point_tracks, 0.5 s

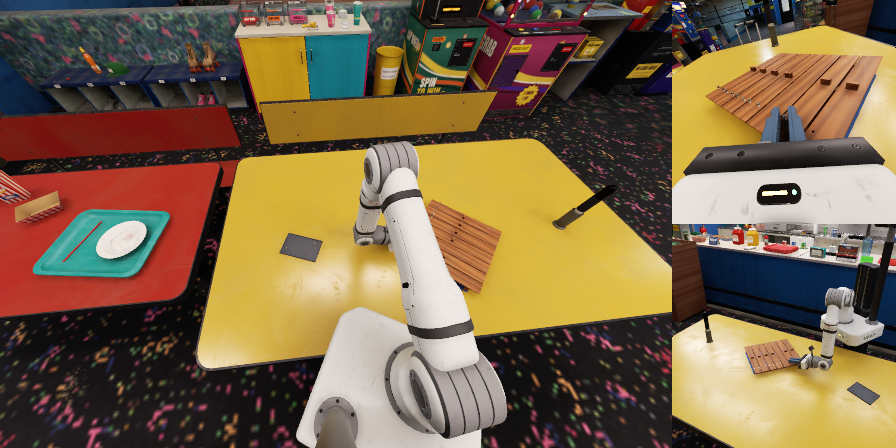R 314 52 868, 96 7 26, 7 87 -48, 11. Base. Head 22 55. Camera 785, 0 -57 -82
0: (388.2, 234.8, 0.836)
1: (415.0, 232.9, 0.876)
2: (417.0, 240.1, 0.861)
base: (0.000, 0.000, 0.000)
head: (0.391, 0.959)

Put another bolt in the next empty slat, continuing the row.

0: (388.9, 233.4, 0.827)
1: (415.7, 231.3, 0.868)
2: (417.9, 239.3, 0.851)
head: (0.390, 0.958)
